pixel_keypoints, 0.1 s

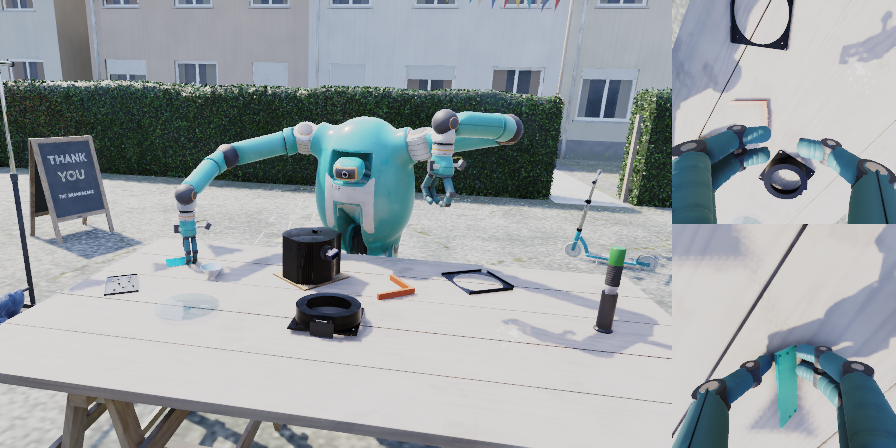R -526 125 1673, -3 96 27, 49 25 -84, 25, tips 0 -21 146, 12 21 146, -12 20 147. L 292 -52 1343, -3 96 26, 37 26 -89, 24, tips 0 21 129, 12 -20 131, -12 -21 130. Base. Camera 587, 3 -97 -26

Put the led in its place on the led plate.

R352503497353548494355553500t500505500i500496500m500495500 L604410500605475497595469503t500500500i500500500m500500500 B500500500
